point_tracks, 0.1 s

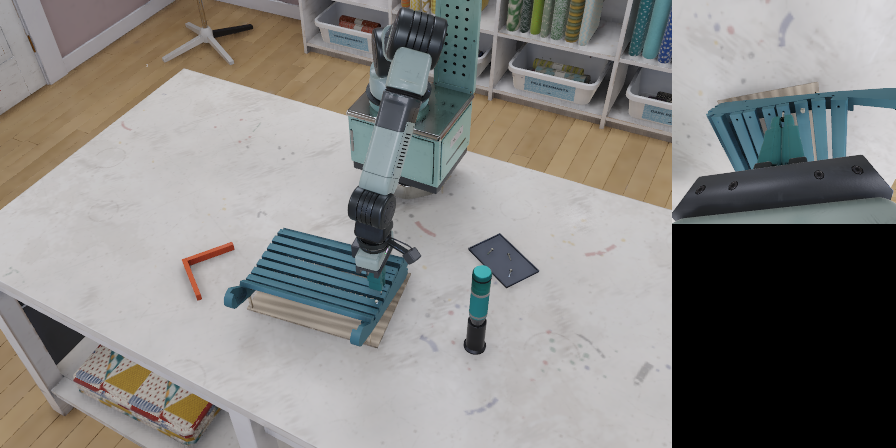R 87 124 1512, 8 70 71, -39 68 -62, 5. Camera 1272, -7 -72 -69
0: (373.5, 242.8, 1.428)
1: (378.1, 277.1, 1.520)
2: (374.0, 285.6, 1.505)

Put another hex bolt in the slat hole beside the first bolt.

0: (373.3, 244.8, 1.428)
1: (377.6, 279.2, 1.520)
2: (374.3, 286.1, 1.508)
